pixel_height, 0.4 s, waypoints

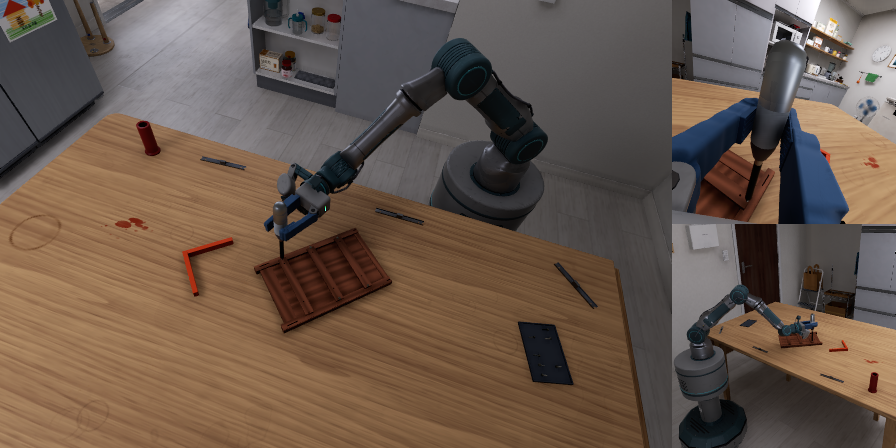R -88 718 543, -64 4 -76, -77 0 64, 29. Base. Camera 887, 7 79 61, 100 -9 0

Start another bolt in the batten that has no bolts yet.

R270226166500499500471 B500501500
